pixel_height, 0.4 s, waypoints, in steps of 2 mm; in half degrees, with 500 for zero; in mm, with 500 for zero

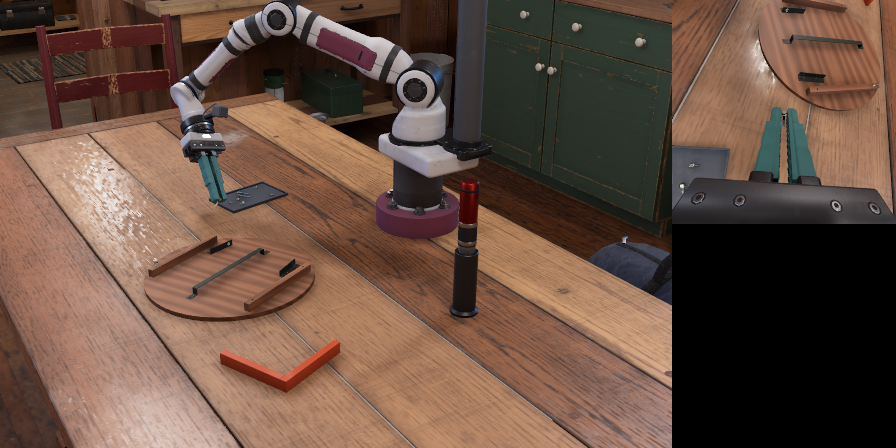R -252 680 1642, 30 70 -65, -75 -25 -61, 6. Camera 1509, -1 41 91, 100 2 0

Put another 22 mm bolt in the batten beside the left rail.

R206209414474516453494
